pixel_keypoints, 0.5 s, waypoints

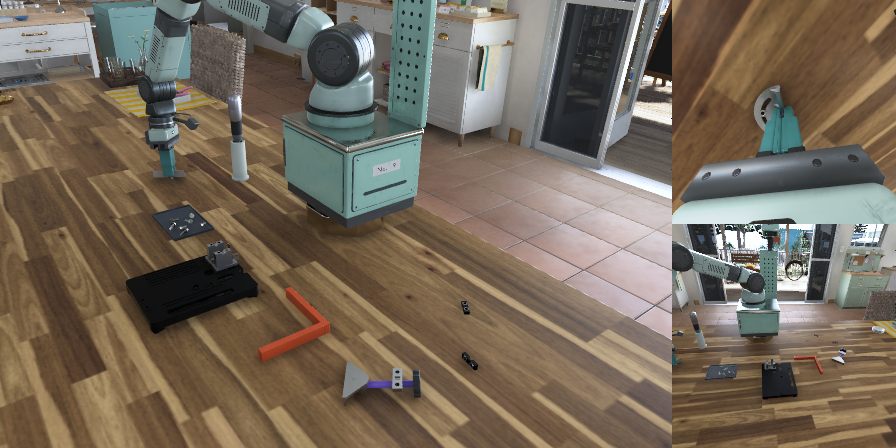R -456 -144 1493, 3 93 36, -5 36 -93, 4. Camera 613, 1 -88 -47

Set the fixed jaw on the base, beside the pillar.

R320341462329407462326410467
